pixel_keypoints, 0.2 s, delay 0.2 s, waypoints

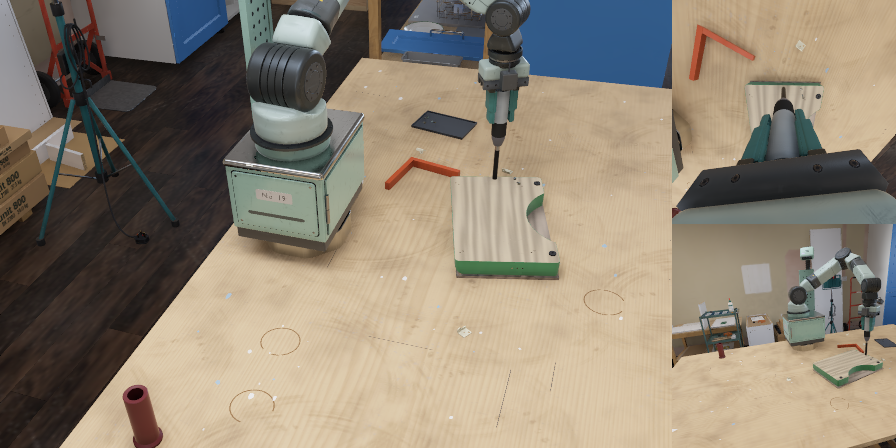R 353 -234 1636, 5 82 57, 99 -11 6, 32. Camera 1749, -5 -81 -58

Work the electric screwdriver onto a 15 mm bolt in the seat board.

R666260500657338501667337500
